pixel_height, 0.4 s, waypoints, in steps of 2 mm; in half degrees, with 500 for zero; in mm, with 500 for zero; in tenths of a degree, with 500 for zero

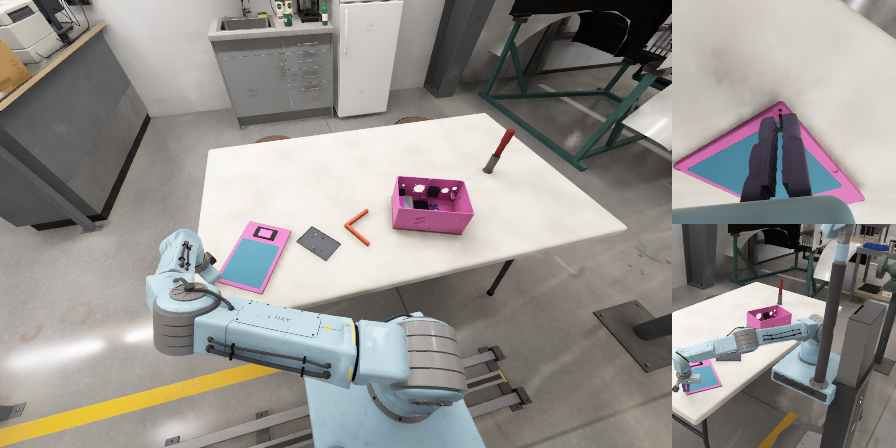R -423 768 394, 2 100 6, -79 -2 61, 6. Base. Camera 1564, 0 78 63, 100 0 0

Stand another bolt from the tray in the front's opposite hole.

R211276394500500500494
